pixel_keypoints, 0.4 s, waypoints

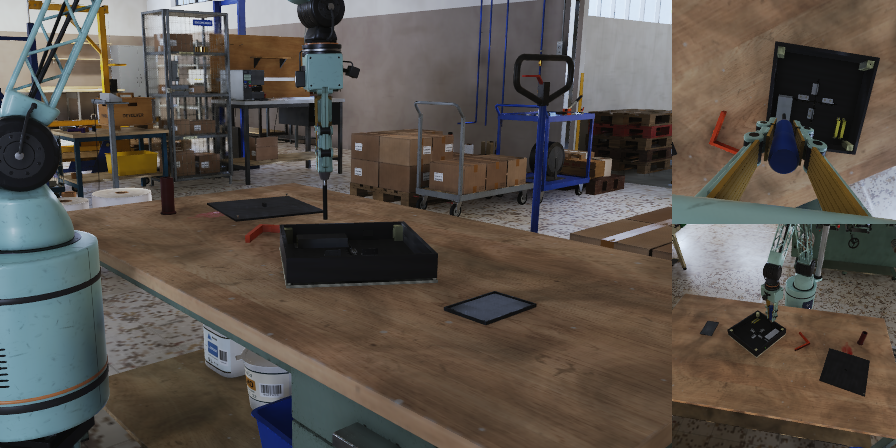R -28 -148 1555, 2 98 21, 13 20 -97, 31. Base. Camera 419, 0 -98 -22

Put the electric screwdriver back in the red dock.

R444316561444388557444390565 B500500500
